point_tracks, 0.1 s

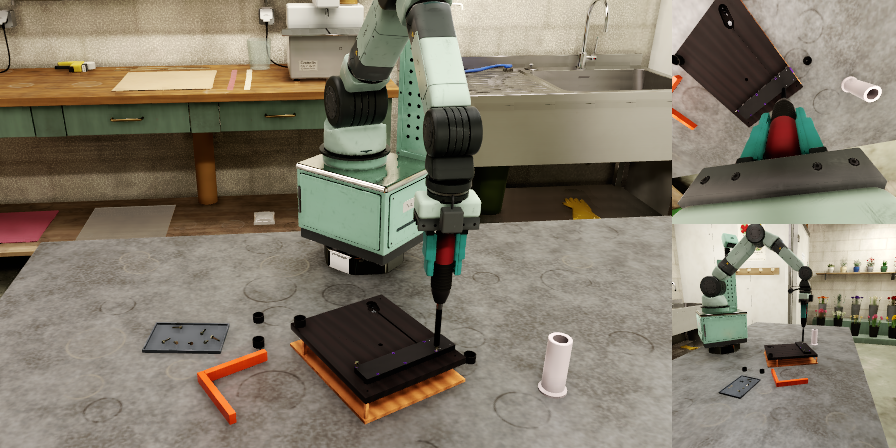R 172 67 1048, 0 91 41, 100 -3 5, 34. Camera 712, 0 -92 -40
0: (446.5, 195.6, 0.999)
1: (425.1, 265.0, 1.047)
2: (457.9, 263.9, 1.050)

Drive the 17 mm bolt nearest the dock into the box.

0: (446.3, 196.8, 1.000)
1: (428.0, 266.0, 1.048)
2: (454.8, 265.2, 1.050)
